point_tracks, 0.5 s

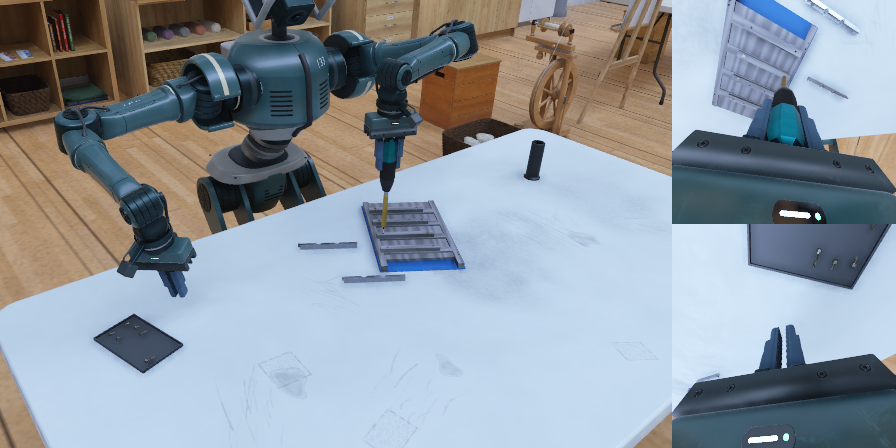R -313 130 1235, 15 77 62, -97 -1 25, 8. L 120 -140 1444, -2 87 50, -95 13 -27, 33. Base. Camera 1575, 3 -86 -50
0: (157.2, 243.2, 1.161)
1: (183.4, 289.0, 1.231)
2: (170.8, 288.5, 1.238)
10: (390.3, 112.9, 1.384)
11: (376.1, 163.6, 1.437)
12: (397.5, 161.1, 1.451)
base: (0.000, 0.000, 0.000)

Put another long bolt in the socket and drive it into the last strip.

0: (141.7, 256.0, 1.151)
1: (158.5, 308.9, 1.208)
2: (147.8, 304.0, 1.222)
10: (390.3, 112.3, 1.384)
11: (382.8, 162.3, 1.441)
12: (390.9, 161.4, 1.446)
